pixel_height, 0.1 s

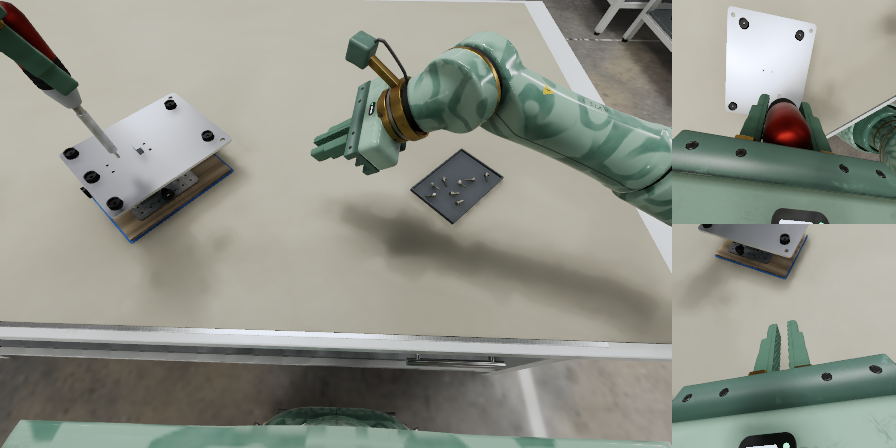R -19 332 324, -73 65 23, 18 -14 97, 11. L -314 213 322, 19 97 18, 69 -1 -72, 36. Base. Camera 455, 0 86 51, 100 0 0

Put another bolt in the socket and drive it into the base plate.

R349153108499496480500 L039084228502517500464 B500500500
